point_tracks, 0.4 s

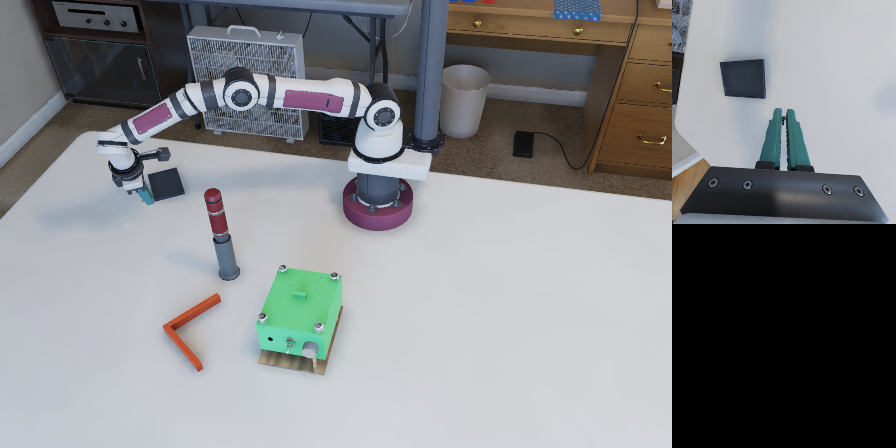R -446 -63 1496, 3 41 91, 26 88 -41, 6. Camera 1787, -3 -73 -68
0: (131.1, 171.9, 1.387)
1: (146.6, 191.9, 1.502)
2: (148.1, 201.4, 1.491)

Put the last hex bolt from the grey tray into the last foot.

0: (134.4, 196.9, 1.318)
1: (146.1, 207.6, 1.437)
2: (150.5, 216.5, 1.432)
